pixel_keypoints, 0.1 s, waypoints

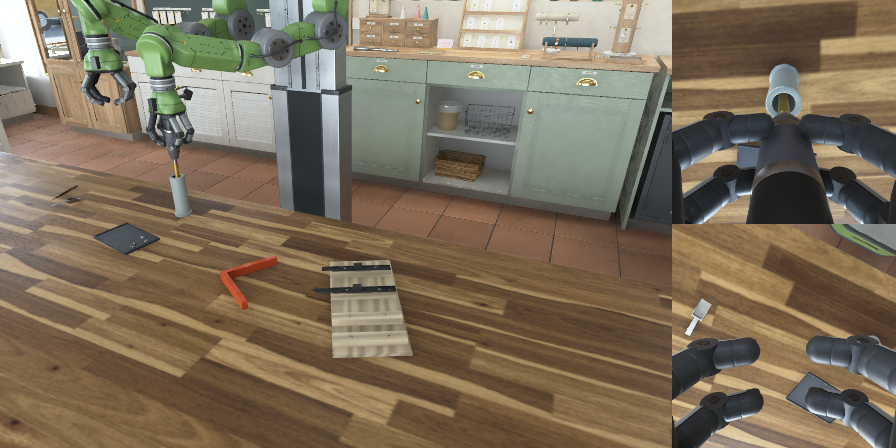R -624 -334 1344, 2 89 46, 100 -1 -2, 26, tips 18 -21 131, 18 21 131, -18 21 130, -18 -22 130. L -433 -205 1274, 0 89 45, 86 23 -45, 13, tips 19 15 128, 18 -13 129, -18 -12 129, -18 15 130. Base. Camera 589, -1 -89 -46

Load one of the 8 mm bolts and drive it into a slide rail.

R268254500268321500287321500i500500500m500500500r500500500 L324274473335346476329345472t500498499i500508495m500506497r500490494 B500499500
